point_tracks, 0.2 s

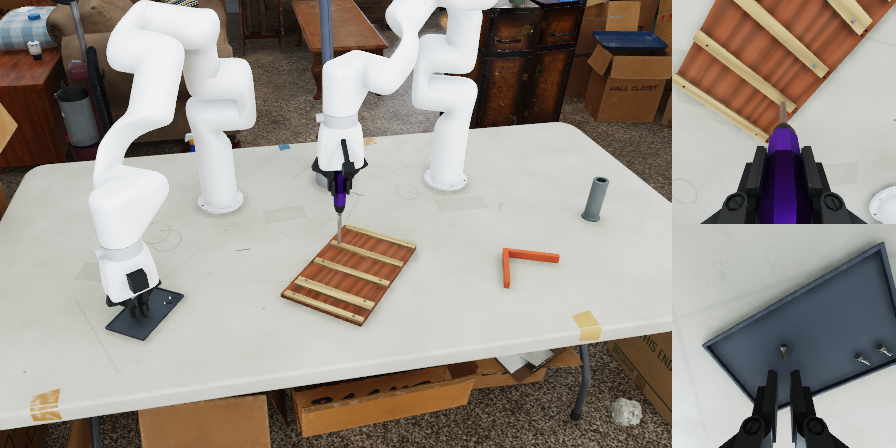R -411 174 1199, 0 83 56, 77 -36 53, 10. L 9 -94 1333, 0 84 54, -98 10 -16, 27. Camera 861, 0 -83 -56
0: (125.6, 261.0, 1.132)
1: (130.4, 310.0, 1.191)
2: (144.1, 303.7, 1.207)
10: (339.1, 134.3, 1.268)
11: (328.7, 183.3, 1.329)
12: (348.7, 181.5, 1.337)

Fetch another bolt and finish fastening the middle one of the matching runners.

0: (124.7, 261.8, 1.138)
1: (129.6, 310.2, 1.198)
2: (143.3, 303.9, 1.214)
10: (339.6, 136.1, 1.272)
11: (334.6, 184.5, 1.334)
12: (343.8, 183.7, 1.338)
